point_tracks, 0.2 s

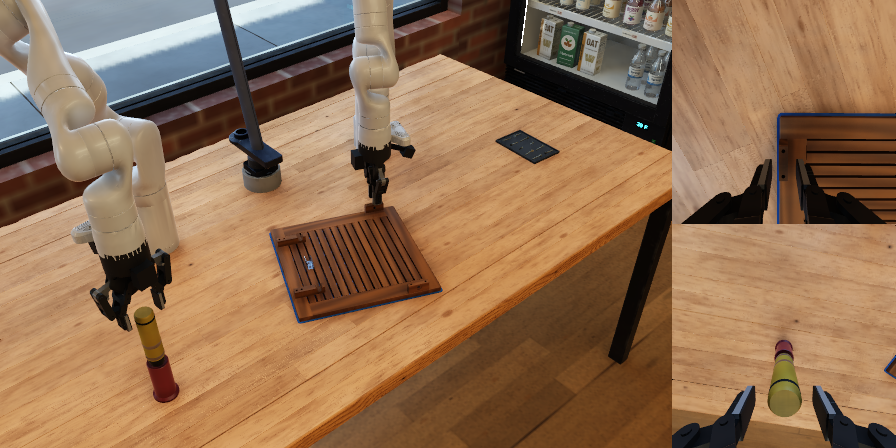R -324 142 1147, 4 79 61, 67 -48 57, 59. L 94 -77 1651, 4 80 60, 27 57 -77, 26. Camera 1770, -4 -79 -61
0: (124.0, 252.9, 1.074)
1: (120.4, 321.3, 1.125)
2: (159.8, 295.4, 1.170)
10: (373.7, 147.8, 1.579)
11: (377.1, 196.2, 1.633)
12: (371.1, 186.0, 1.669)

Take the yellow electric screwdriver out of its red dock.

0: (127.3, 261.9, 1.086)
1: (123.7, 329.3, 1.136)
2: (162.5, 303.3, 1.182)
10: (383.8, 140.0, 1.574)
11: (386.5, 188.1, 1.631)
12: (380.6, 178.9, 1.663)
